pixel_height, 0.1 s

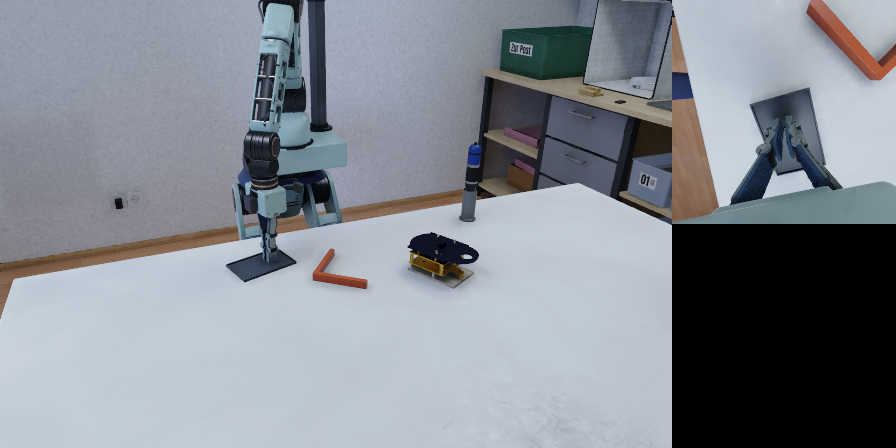R -174 640 1180, 0 100 0, 59 0 -80, 6. Base. Camera 663, 0 43 90, 100 1 0

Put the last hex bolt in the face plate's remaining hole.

R270251026500501498494 B500500500
